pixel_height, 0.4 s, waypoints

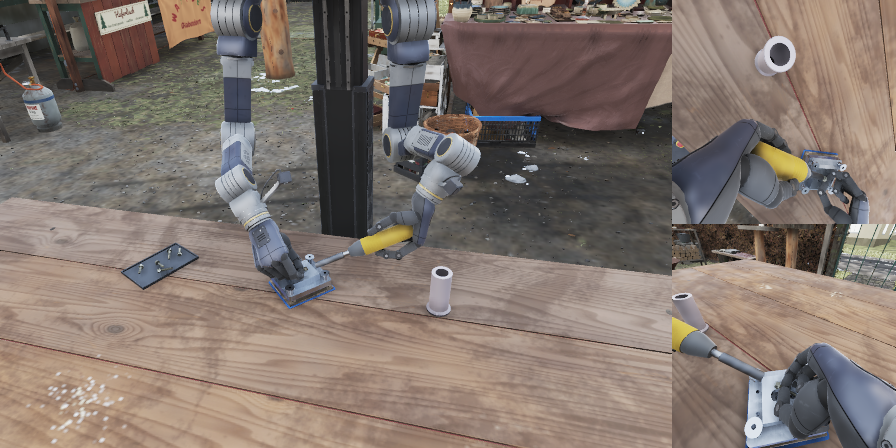R -95 625 792, 55 84 5, 9 0 -100, 0, tips 18 40 106, 19 54 107, 7 45 63, -10 43 56, -22 42 51. L 66 559 807, -95 31 -6, -32 -92 23, 28, tips 15 -24 124, 22 -68 124, 6 -66 123, -10 -43 56, -22 -42 51. Base. Camera 662, -2 54 84, 100 4 0

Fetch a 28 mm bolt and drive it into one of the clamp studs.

R301273037500500500501t500504498i501494497m500500501r500500500l500500500 L371243099500500500485t502475492i499515495m500510496r500500500l500500500 B500500500
